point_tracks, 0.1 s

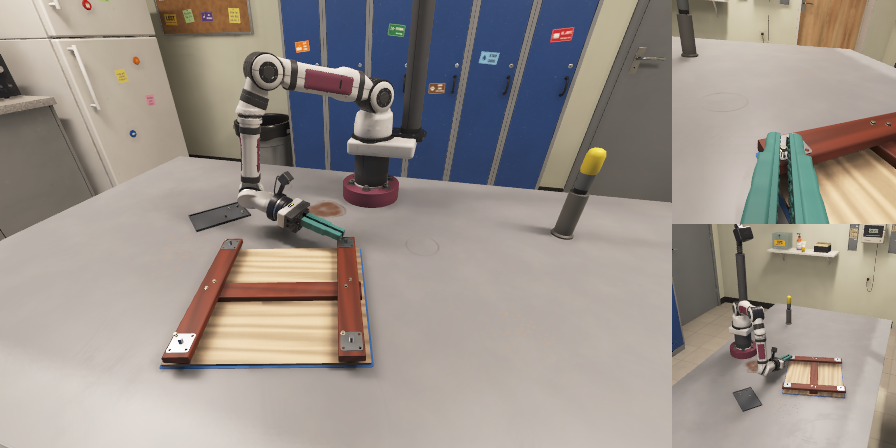R 4 22 703, 88 38 -28, -45 47 -76, 6. Camera 434, -2 -85 -52
0: (292.0, 213.0, 0.737)
1: (339.2, 230.0, 0.713)
2: (334.1, 235.8, 0.694)

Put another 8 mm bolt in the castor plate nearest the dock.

0: (291.6, 213.6, 0.738)
1: (338.2, 231.2, 0.712)
2: (334.2, 235.7, 0.697)
